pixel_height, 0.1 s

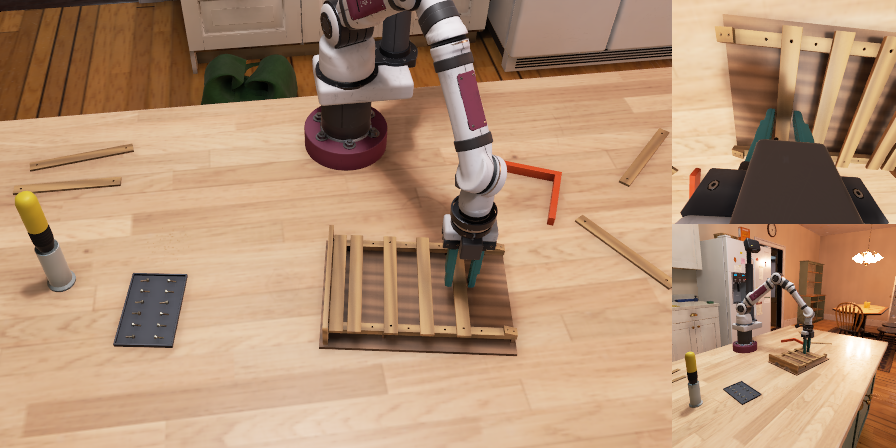R 209 953 750, 0 100 0, -100 0 5, 27. Camera 995, 0 74 68, 100 0 0

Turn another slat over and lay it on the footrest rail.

R459277045500500500510
